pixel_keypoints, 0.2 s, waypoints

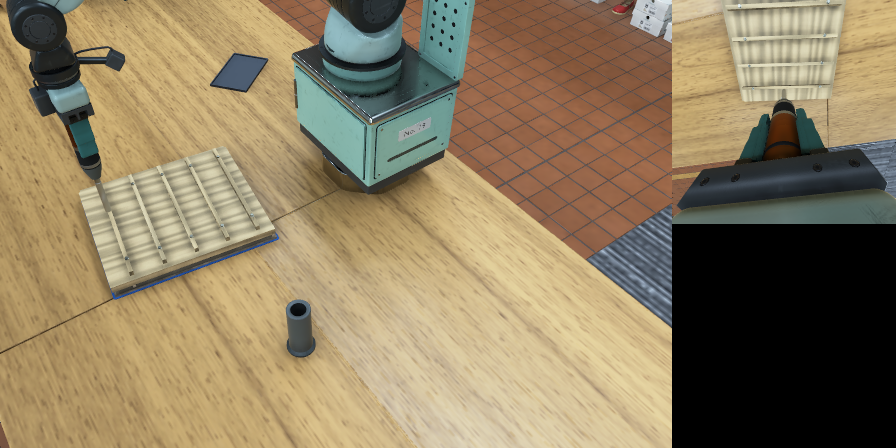R -419 -137 1064, 1 69 73, 58 59 -56, 35. Camera 912, -1 -69 -73

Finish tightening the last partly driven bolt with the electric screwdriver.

R230307472251394465256404483
